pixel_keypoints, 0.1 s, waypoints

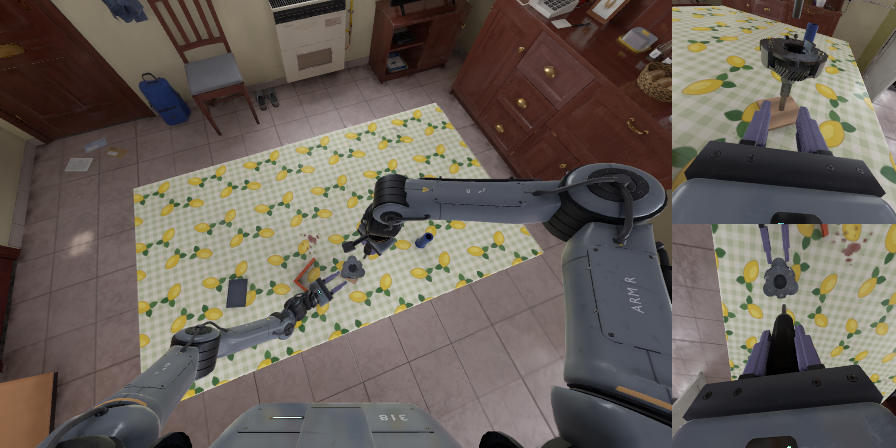R 108 68 698, 0 37 93, -63 -73 29, 31. L 17 225 912, 79 -40 47, 57 77 -30, 37. Base. Head 0 69. Camera 984, 0 -36 -93

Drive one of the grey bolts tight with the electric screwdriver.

R540512497536534504531527491 L482601498509584500502570497 B500500500 E499500
